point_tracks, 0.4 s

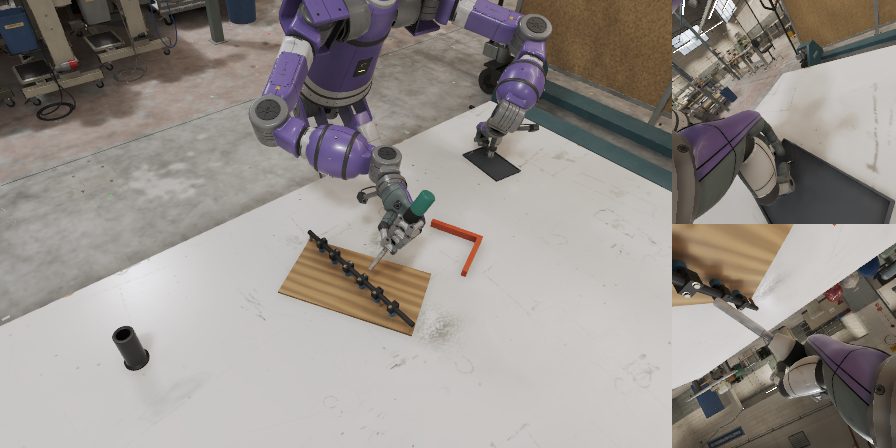R 101 36 883, -43 47 -77, 79 61 -7, 0, tips 35 64 103, 20 38 68, 5 37 67, -9 35 60. L 460 -217 1425, -1 70 71, 1 71 -70, 4, tips 17 -33 106, 18 -61 108, 7 -44 74, -10 -40 66. Base. Camera 1596, 1 -72 -69
0: (407.7, 212.9, 0.975)
1: (383.8, 238.6, 0.884)
2: (392.3, 245.0, 0.882)
3: (0.035, 0.064, 0.103)
4: (0.020, 0.038, 0.068)
5: (0.005, 0.037, 0.067)
6: (-0.009, 0.035, 0.060)
10: (495.1, 118.2, 1.340)
11: (486.2, 154.4, 1.417)
12: (484.4, 149.7, 1.433)
13: (0.017, -0.033, 0.106)
14: (0.018, -0.061, 0.108)
15: (0.007, -0.044, 0.074)
16: (-0.010, -0.040, 0.066)
base: (0.000, 0.000, 0.000)

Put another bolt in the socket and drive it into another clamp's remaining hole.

0: (407.7, 212.4, 0.975)
1: (383.8, 238.3, 0.883)
2: (392.3, 244.7, 0.882)
3: (0.034, 0.064, 0.102)
4: (0.021, 0.046, 0.057)
5: (0.005, 0.045, 0.060)
6: (-0.010, 0.045, 0.053)
10: (495.0, 121.3, 1.347)
11: (486.1, 157.2, 1.423)
12: (484.4, 152.4, 1.440)
14: (0.018, -0.060, 0.108)
15: (0.006, -0.044, 0.074)
16: (-0.010, -0.041, 0.067)
